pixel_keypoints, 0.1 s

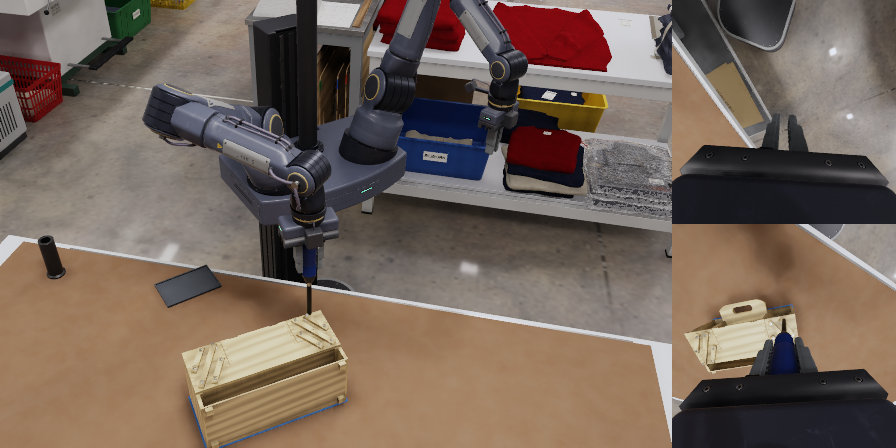R -56 82 1334, -2 78 62, 95 -19 27, 30. L 402 -197 1681, -3 79 61, 67 -44 60, 11. Base. Camera 1186, 2 -79 -62

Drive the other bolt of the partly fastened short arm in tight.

R472489500467560503476556497 L662323500
